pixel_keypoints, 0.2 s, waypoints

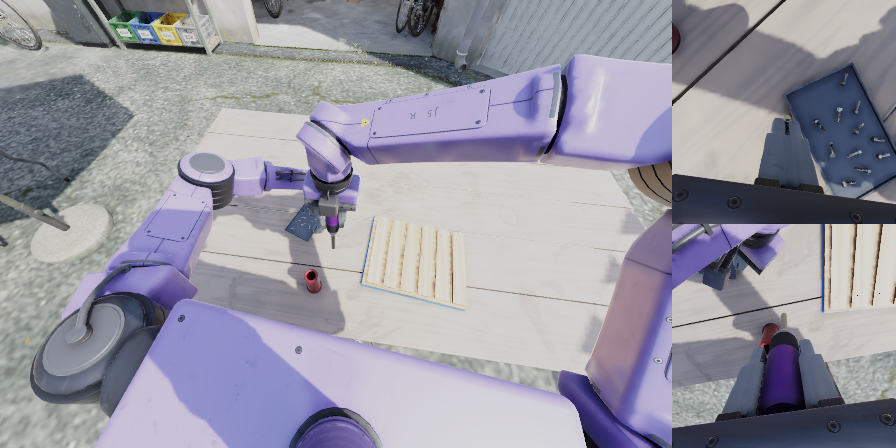R -7 -11 489, 0 51 86, 99 13 -8, 31. L -59 17 754, -43 62 65, -44 -78 45, 2. Base. Camera 1466, 0 -50 -86

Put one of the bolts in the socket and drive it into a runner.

R514413566502469552520471554 L500466512483505493485509499
